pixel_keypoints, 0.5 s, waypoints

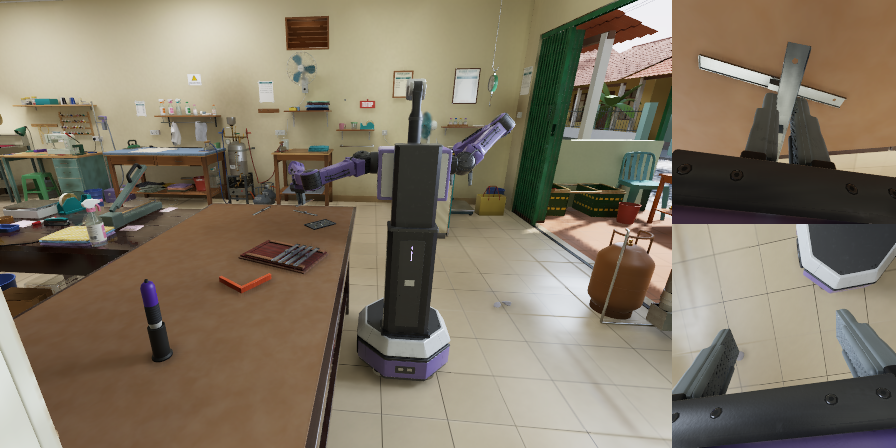R 738 -240 1927, -4 99 -11, -99 -3 10, 94. L -204 -132 1942, 10 87 49, -89 -15 44, 16. Base. Camera 581, 0 -95 -33

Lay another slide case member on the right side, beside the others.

R623409500 L462438500465465498467466503 B497500500
